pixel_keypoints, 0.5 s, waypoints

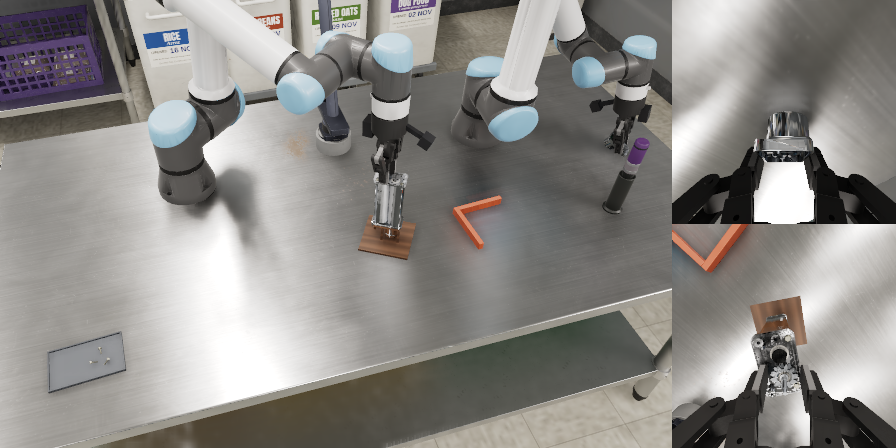R 112 -119 1264, 2 72 69, -44 63 -64, 33. L 796 -228 1622, 15 76 64, 58 -59 57, 39. Camera 1043, -1 -70 -72

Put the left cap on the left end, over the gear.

R551323476554385478544405478 L796298476790351475784364478
